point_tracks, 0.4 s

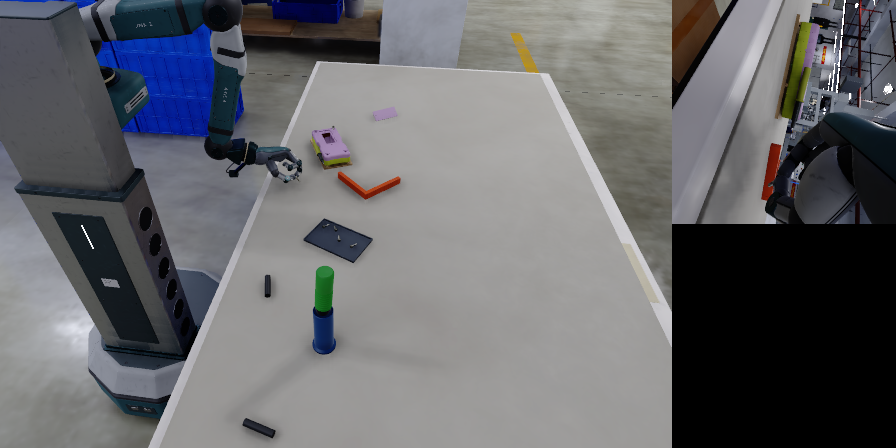R -108 -132 1303, 71 71 -2, 63 -62 46, 0, tips 18 38 106, 19 52 108, 6 44 66. Base. Camera 1551, 0 -75 -66
0: (268.0, 147.4, 1.305)
1: (295.1, 178.9, 1.298)
2: (299.8, 174.9, 1.308)
3: (0.018, 0.038, 0.106)
4: (0.019, 0.052, 0.108)
5: (0.006, 0.044, 0.066)
base: (0.000, 0.000, 0.000)

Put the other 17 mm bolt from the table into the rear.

0: (272.4, 140.8, 1.281)
1: (294.0, 178.0, 1.298)
2: (299.4, 174.2, 1.304)
3: (0.018, 0.040, 0.105)
4: (0.020, 0.049, 0.106)
5: (0.006, 0.044, 0.067)
